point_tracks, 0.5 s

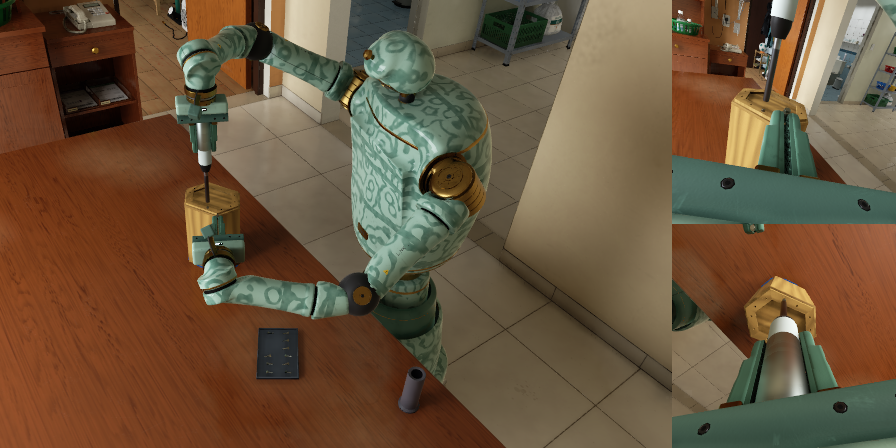R -306 -182 1402, -8 78 62, -96 10 -25, 31. L -274 -4 1396, -17 -62 76, 98 -4 18, 2. Base. Camera 1133, 9 -78 -62
0: (200.3, 98.0, 1.328)
1: (214.3, 144.2, 1.408)
2: (192.1, 145.6, 1.396)
10: (218.0, 255.6, 1.304)
11: (221.7, 220.9, 1.398)
12: (211.9, 221.4, 1.394)
base: (0.000, 0.000, 0.000)

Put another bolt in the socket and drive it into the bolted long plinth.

0: (208.4, 72.5, 1.295)
1: (215.2, 121.7, 1.372)
2: (206.3, 122.2, 1.367)
10: (219.2, 244.7, 1.334)
11: (223.4, 211.5, 1.428)
12: (212.5, 211.9, 1.424)
